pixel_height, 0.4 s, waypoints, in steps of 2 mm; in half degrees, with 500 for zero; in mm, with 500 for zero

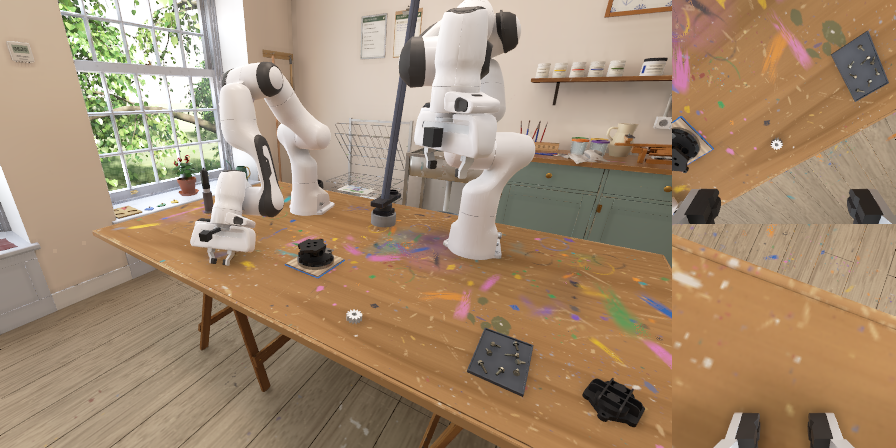R -354 472 876, -11 87 -48, -98 0 22, 30. L 230 141 674, 0 100 0, 36 0 -93, 80. Camera 1252, 0 37 93, 100 0 0

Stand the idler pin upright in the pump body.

R232250388529500494500 L445166556
